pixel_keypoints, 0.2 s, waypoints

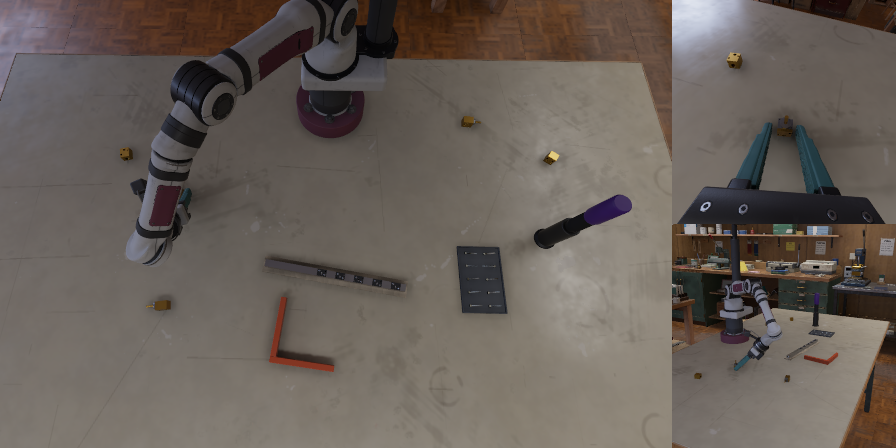R -367 -66 816, -20 -43 88, 96 -25 9, 34. Camera 781, 1 -30 -95

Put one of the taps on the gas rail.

R329487499338457502347454498
